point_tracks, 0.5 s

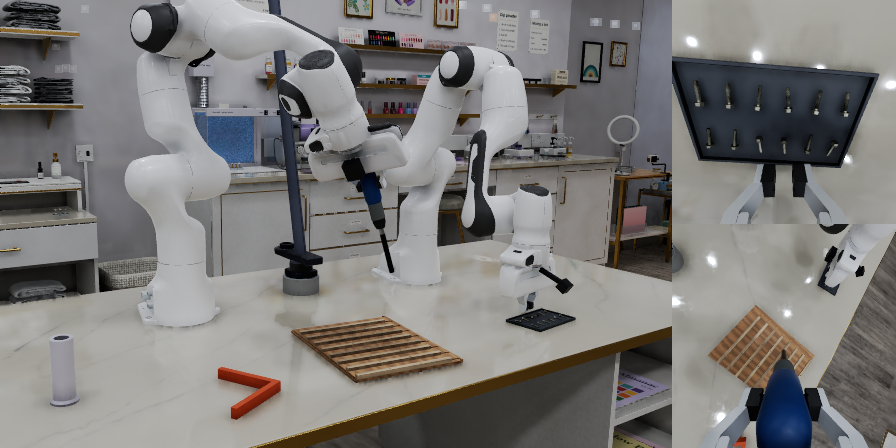R 68 -81 1391, 37 78 51, 89 -14 -43, 35. L 461 195 1660, -2 98 17, -71 11 -69, 14. Camera 509, 1 -98 -17
0: (347.3, 133.0, 1.330)
1: (356.4, 185.2, 1.403)
2: (381.0, 180.8, 1.379)
10: (529.1, 255.4, 1.640)
11: (522.2, 305.3, 1.649)
12: (529.5, 302.6, 1.672)

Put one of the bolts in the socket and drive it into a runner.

0: (375.5, 154.6, 1.355)
1: (391.2, 201.5, 1.426)
2: (400.5, 199.3, 1.419)
